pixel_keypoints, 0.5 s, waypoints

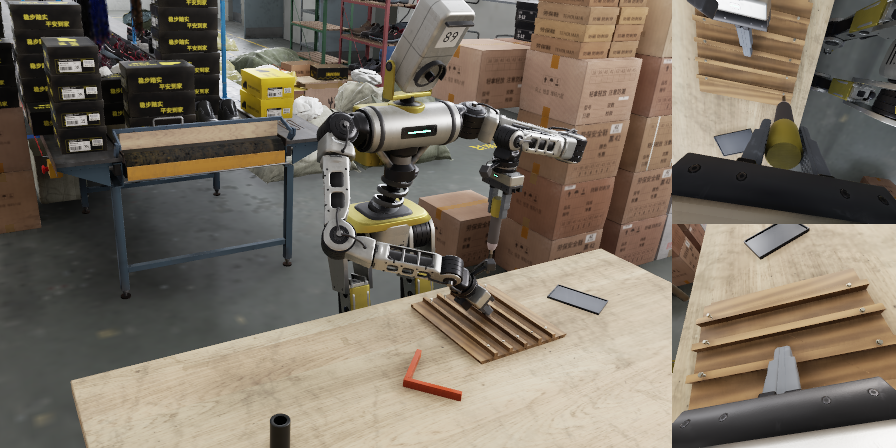R 405 230 1698, 58 55 60, 49 36 -79, 0. L 445 -35 1747, -5 92 40, -45 -38 81, 36. Base. Camera 897, 5 -92 -39

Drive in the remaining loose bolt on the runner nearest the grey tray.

R629595501645624503652633499 L665432505656490497660494513 B500500500
